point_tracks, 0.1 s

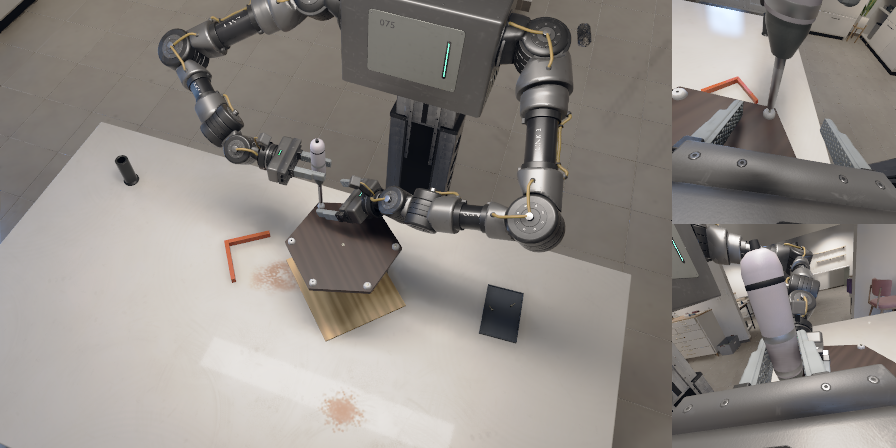R -30 -129 1356, 95 25 -20, -31 79 -53, 34. L -5 -66 1455, -71 -11 69, 55 -70 45, 100. Base. Camera 1402, -3 -56 -83
0: (274.9, 157.0, 1.379)
1: (325.9, 160.0, 1.370)
2: (318.4, 177.0, 1.342)
10: (368.7, 200.8, 1.372)
11: (345.7, 180.8, 1.483)
12: (319.6, 213.4, 1.428)
base: (0.000, 0.000, 0.000)

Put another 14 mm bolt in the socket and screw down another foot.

0: (275.1, 157.3, 1.379)
1: (323.8, 165.6, 1.361)
2: (321.0, 171.8, 1.350)
10: (368.7, 200.8, 1.372)
11: (345.8, 180.8, 1.483)
12: (319.6, 213.3, 1.428)
